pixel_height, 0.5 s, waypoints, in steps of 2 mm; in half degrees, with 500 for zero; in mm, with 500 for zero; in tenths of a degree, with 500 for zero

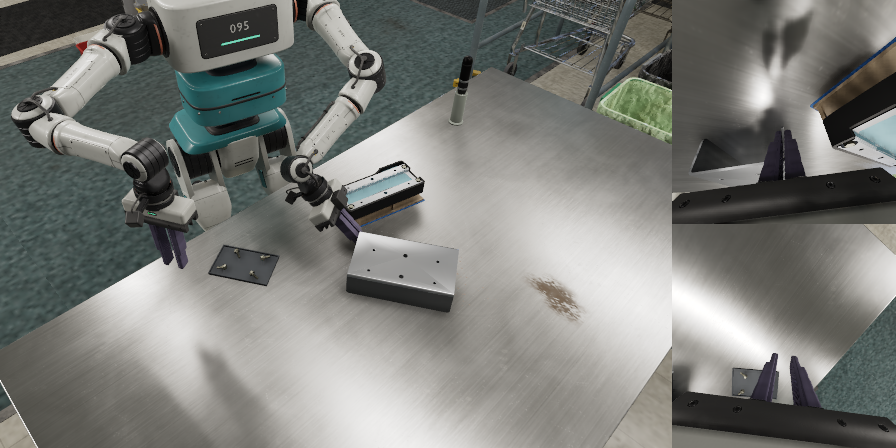R -324 831 733, 0 100 0, -95 0 30, 22. L 80 963 910, 62 77 -16, 25 -1 97, 4. Base. Camera 1745, 1 70 71, 100 -1 0

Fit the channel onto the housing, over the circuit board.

R174258457501500500500 L327253391499529500496 B500500500
